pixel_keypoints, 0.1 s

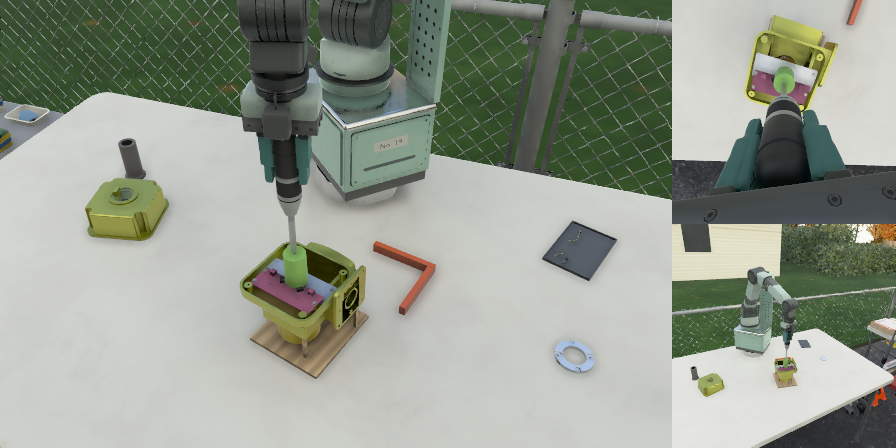R -66 -72 804, 1 76 65, 99 8 -10, 36. Camera 810, 0 -76 -65

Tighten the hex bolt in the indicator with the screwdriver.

R447301500444420496459420504
